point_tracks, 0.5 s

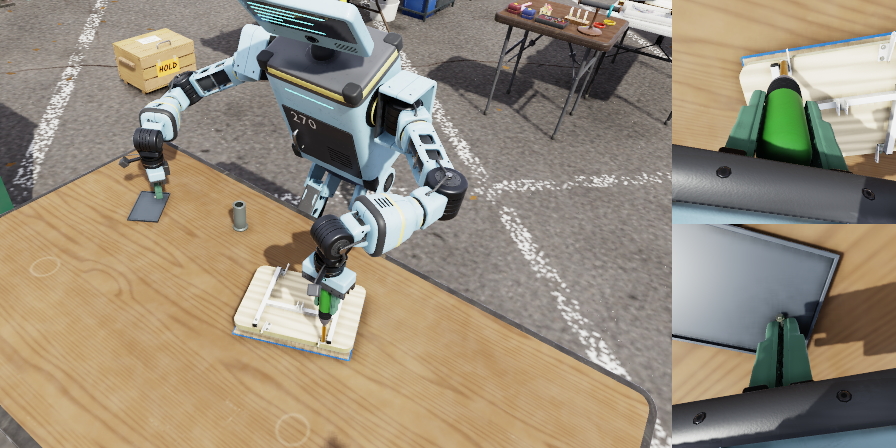R -584 -98 1706, -7 75 65, -43 -62 66, 2. L -22 183 1182, -7 75 66, -82 -42 39, 33. Base. Camera 1094, 7 -75 -65
0: (152.1, 163.0, 1.627)
1: (158.6, 195.1, 1.698)
2: (157.2, 191.2, 1.713)
10: (328.3, 266.5, 1.103)
11: (315.9, 297.7, 1.192)
12: (334.6, 308.7, 1.171)
base: (0.000, 0.000, 0.000)

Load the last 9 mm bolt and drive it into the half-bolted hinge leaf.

0: (151.8, 161.5, 1.624)
1: (158.4, 194.0, 1.694)
2: (156.9, 189.7, 1.711)
10: (328.2, 266.4, 1.103)
11: (317.6, 298.8, 1.190)
12: (332.8, 307.7, 1.173)
